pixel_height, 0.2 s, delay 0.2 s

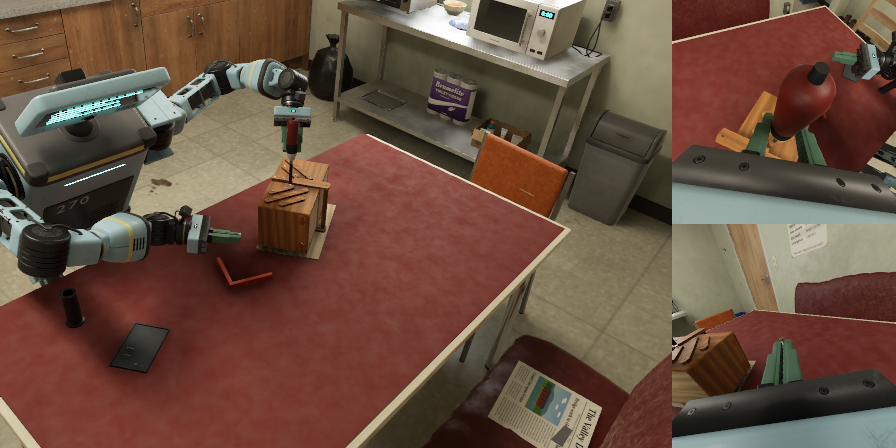R -186 966 1231, 99 10 7, 7 0 -100, 2. L -60 856 1546, 6 69 -72, -100 0 -8, 33. Base. Camera 1174, 5 59 81, 100 -8 0

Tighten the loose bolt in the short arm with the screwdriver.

R235237207500500500498 L291148314500500500490
